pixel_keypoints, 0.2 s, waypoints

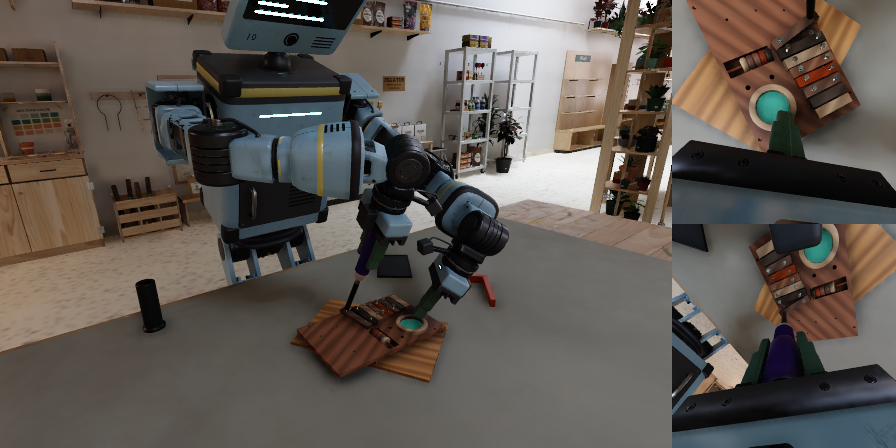R 62 62 731, -24 79 57, 33 62 -72, 34. L 176 184 791, -50 80 33, 12 -31 94, 0. Base. Camera 472, -3 -95 -31

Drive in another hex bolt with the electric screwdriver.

R551471499528536493535557506 L616569505582629509583639502 B500500500
